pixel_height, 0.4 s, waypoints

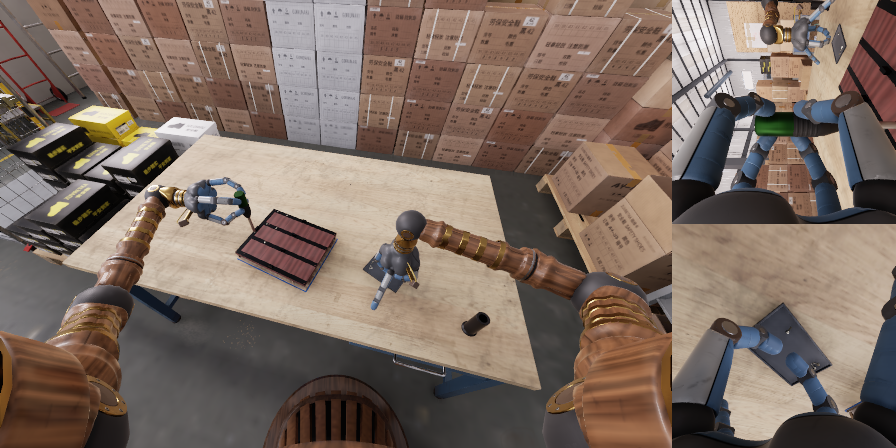R 205 791 419, 0 100 0, -83 0 55, 14, tips 0 -16 163, 146 0 157, 0 17 163, -146 0 157. L -320 581 580, 100 0 -8, -5 70 -72, 39, tips 0 31 176, 30 2 177, -1 -28 177, -28 -1 177. Base. Head 0 50. Camera 835, 0 77 64, 100 0 0

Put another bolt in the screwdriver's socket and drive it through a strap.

R392274045500500500501t500501500i499500500m500500500r500500500 L239207222500502501485t497480489i470480481m519531479r530519481 B500500500 E499501
